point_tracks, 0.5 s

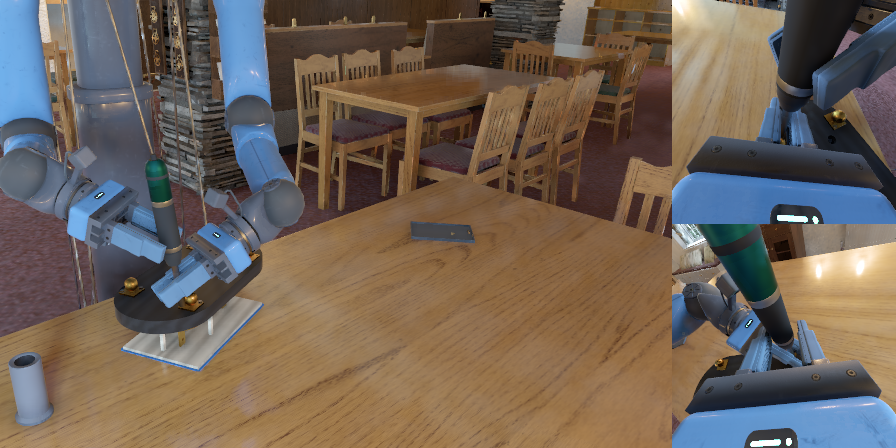R -244 26 864, 90 44 -3, -27 49 -83, 38. L -247 100 886, -72 60 -36, -61 -30 73, 14. Base. Camera 573, 3 -92 -38
0: (88.5, 204.6, 0.868)
1: (173.2, 231.2, 0.888)
2: (152.8, 252.2, 0.840)
10: (229.4, 241.4, 0.929)
11: (160.4, 287.1, 0.899)
12: (170.0, 296.1, 0.874)
base: (0.000, 0.000, 0.000)

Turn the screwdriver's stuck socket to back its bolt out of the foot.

0: (88.6, 204.8, 0.865)
1: (173.3, 231.9, 0.884)
2: (153.1, 252.4, 0.837)
10: (224.2, 238.9, 0.939)
11: (162.7, 290.4, 0.890)
12: (170.4, 294.7, 0.877)
